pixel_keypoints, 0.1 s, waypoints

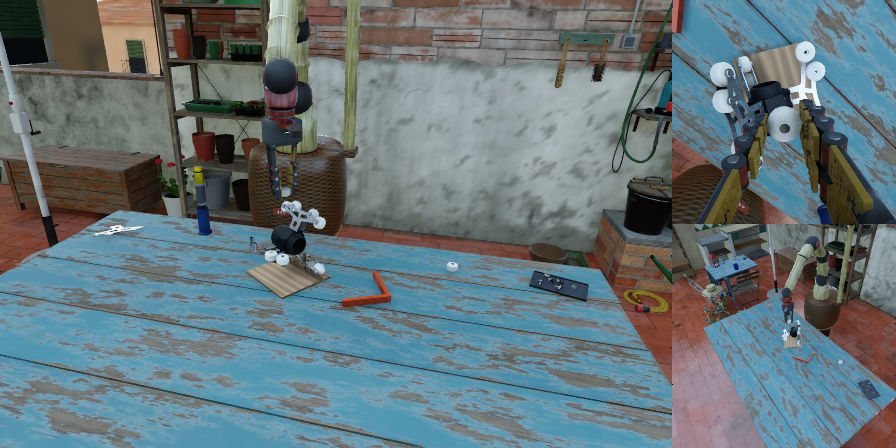R -136 -95 1145, -2 91 41, -85 20 -48, 32. Base. Camera 664, 2 -91 -41

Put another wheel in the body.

R429388511438452508422456513
